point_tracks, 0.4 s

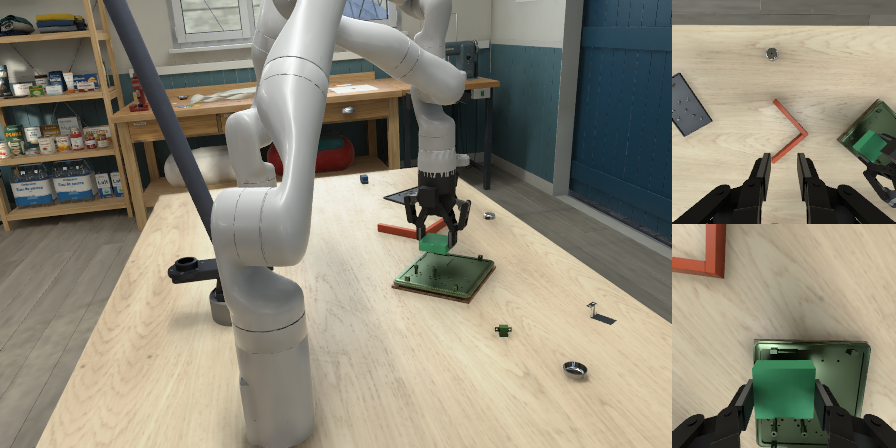R 210 25 1151, 6 93 37, 86 14 -49, 58. L 224 -194 1307, 7 94 34, 16 33 -93, 29. Camera 1265, -7 -94 -34
0: (435.8, 179.7, 1.107)
1: (418.3, 232.1, 1.171)
2: (453.6, 237.5, 1.132)
10: (428.9, 89.5, 1.266)
11: (432.9, 143.1, 1.284)
12: (426.3, 139.2, 1.330)

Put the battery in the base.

0: (435.2, 182.6, 1.112)
1: (420.1, 235.6, 1.170)
2: (451.4, 240.2, 1.135)
10: (428.9, 89.4, 1.266)
11: (432.9, 143.1, 1.284)
12: (426.3, 139.2, 1.330)
